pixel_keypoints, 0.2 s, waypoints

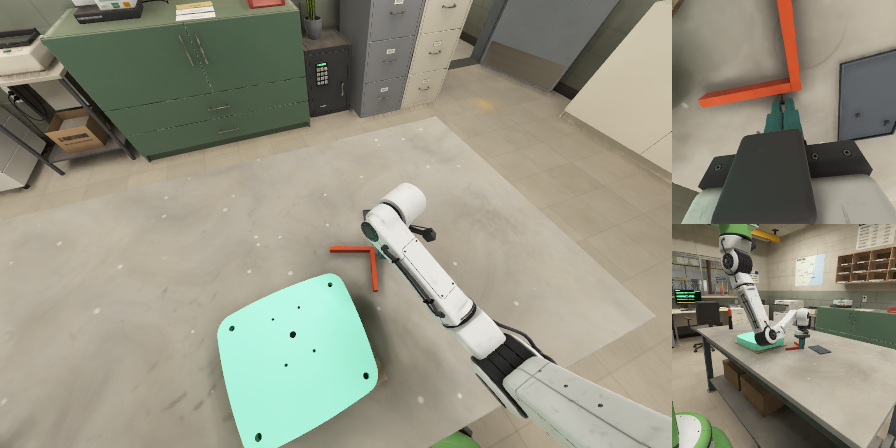R 138 85 665, 0 56 83, 1 -83 56, 6. Base. Head -20 56. Camera 1385, 0 -56 -83

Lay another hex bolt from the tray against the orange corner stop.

R554513511546548513545540506 B500500500
